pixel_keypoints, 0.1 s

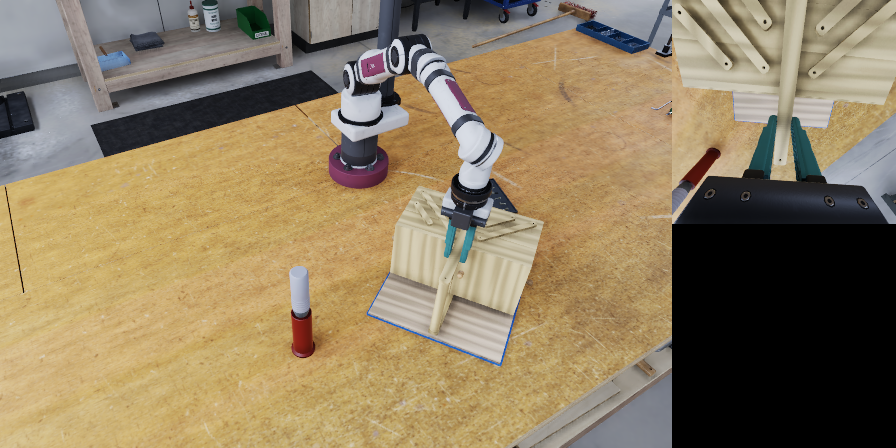R 233 57 997, -1 74 67, 90 30 -32, 20. Camera 880, 1 -74 -67

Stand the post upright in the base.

R629475503604537505631551500
